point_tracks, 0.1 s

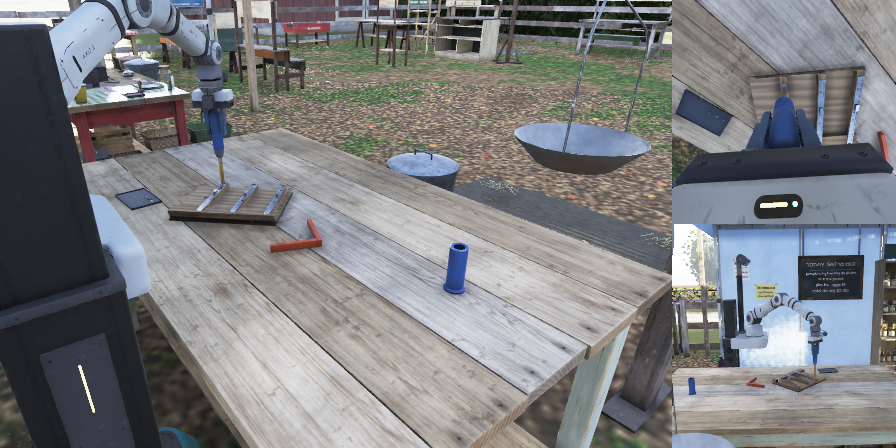R -363 -285 1430, 1 89 45, 99 4 -12, 32. Base. Camera 578, 0 -90 -44
0: (210.8, 89.4, 1.376)
1: (207.7, 129.4, 1.433)
2: (224.2, 129.8, 1.427)
base: (0.000, 0.000, 0.000)

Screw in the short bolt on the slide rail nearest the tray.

0: (210.8, 89.8, 1.377)
1: (212.9, 129.8, 1.432)
2: (219.2, 130.0, 1.430)
